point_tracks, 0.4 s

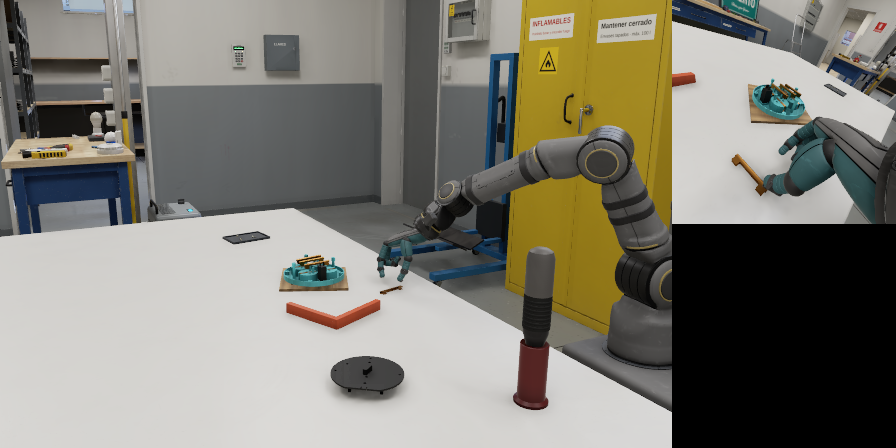R 121 110 1338, -24 97 -10, -80 -13 58, 20, tips 11 16 105, 13 60 105, 5 36 62. Base. Camera 448, -1 -97 -23
0: (402.3, 220.5, 1.350)
1: (397.8, 275.0, 1.327)
2: (382.3, 271.7, 1.350)
3: (0.011, 0.016, 0.105)
4: (0.013, 0.060, 0.105)
5: (0.005, 0.036, 0.062)
base: (0.000, 0.000, 0.000)

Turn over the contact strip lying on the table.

0: (398.1, 216.8, 1.308)
1: (398.3, 272.2, 1.326)
2: (383.6, 267.4, 1.348)
3: (0.013, 0.017, 0.104)
4: (0.013, 0.061, 0.105)
